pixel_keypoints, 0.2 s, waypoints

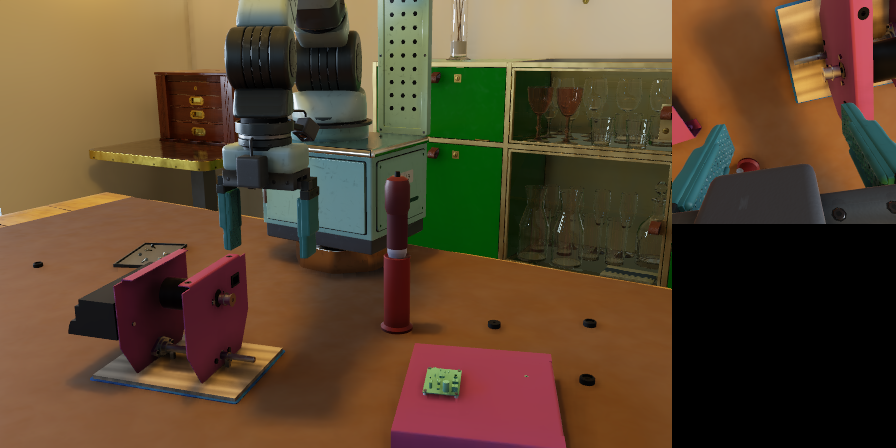R -83 23 847, 1 97 26, -93 -8 36, 94. Camera 417, -2 -97 -26

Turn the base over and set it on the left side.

R461405478508556481423544477
